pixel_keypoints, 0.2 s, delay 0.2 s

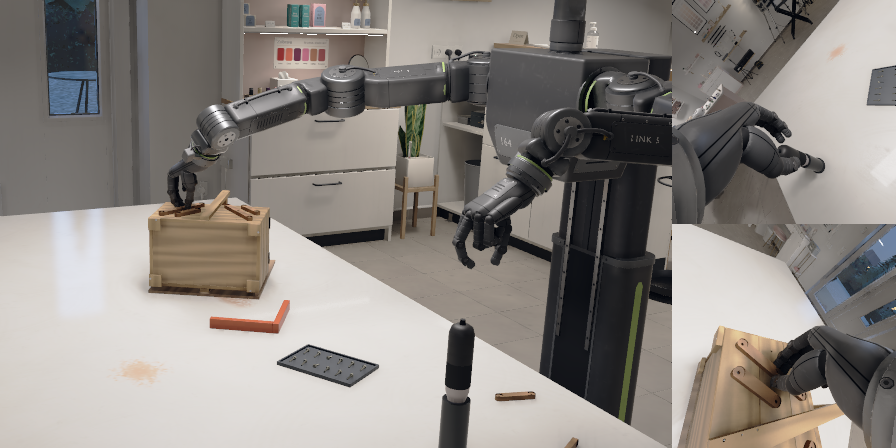R -324 -41 1837, -2 96 29, -79 -18 58, 8, tips 12 27 105, 20 48 105, 5 47 106, -8 36 47, -18 35 43. L 203 48 1206, -4 97 26, 95 -4 32, 28, tips 12 -19 104, 20 -60 105, 6 -60 105, -8 -33 55, -18 -33 50. Base. Camera 622, 4 -97 -26

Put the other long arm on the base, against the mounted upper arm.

R345387500353471499342468501t500497500i500504500m500504500r500500500l500500500 L651424500660548501627551499t500500500i500500500m500500500l500500500 B500500500
